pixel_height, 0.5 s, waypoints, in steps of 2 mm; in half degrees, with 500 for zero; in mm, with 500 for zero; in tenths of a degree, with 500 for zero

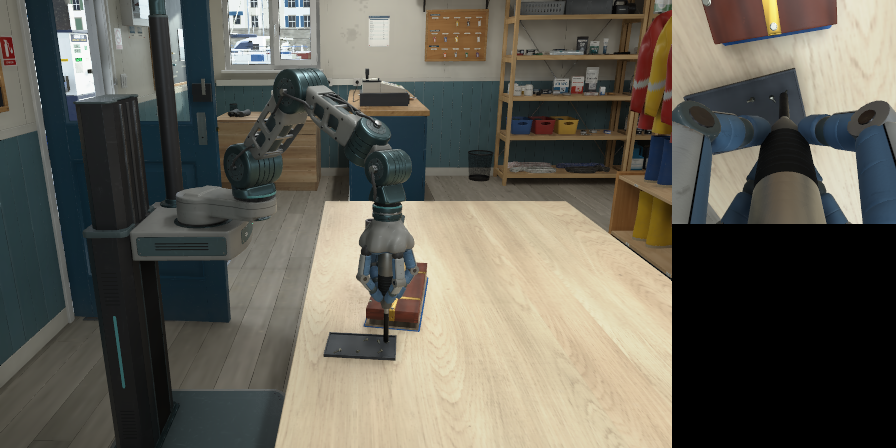R 98 492 1099, -1 100 -6, 41 -5 -91, 24, tips 0 -27 155, 28 0 156, 0 16 156, -15 0 156. Base. Camera 1374, 0 30 95, 100 1 0

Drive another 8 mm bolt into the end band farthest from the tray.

R386290441501540500485t500528485i458489472m501469478r533490476
